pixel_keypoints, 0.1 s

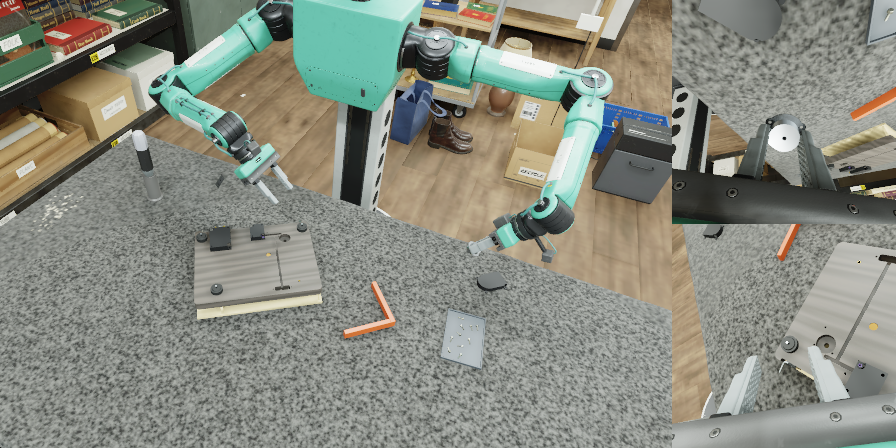R -147 -84 1252, 59 73 34, -61 68 -40, 48. L 367 57 1217, -60 38 71, -65 29 -70, 29. Base. Camera 1751, 6 -72 -69

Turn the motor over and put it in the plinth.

R417395513459428492443456506 L661502508616525506621515501 B500500500
